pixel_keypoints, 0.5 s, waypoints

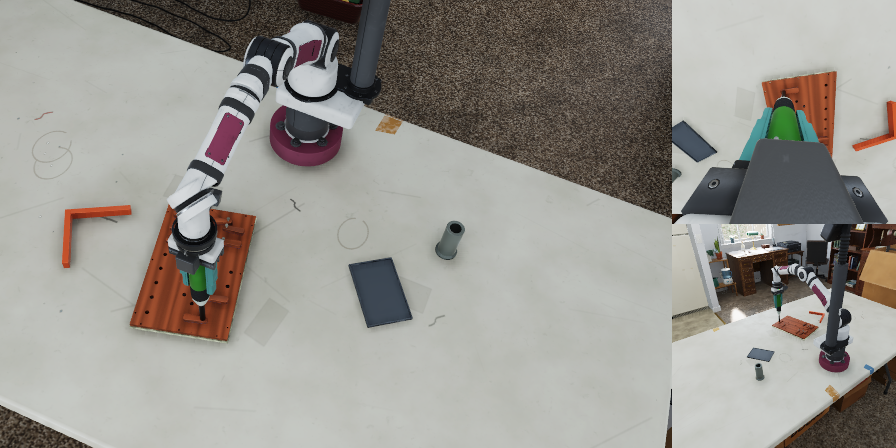R -240 103 1232, -11 57 82, -93 -35 11, 34. Camera 1255, 11 -57 -82

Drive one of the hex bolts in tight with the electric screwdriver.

R360533502369590504359585501
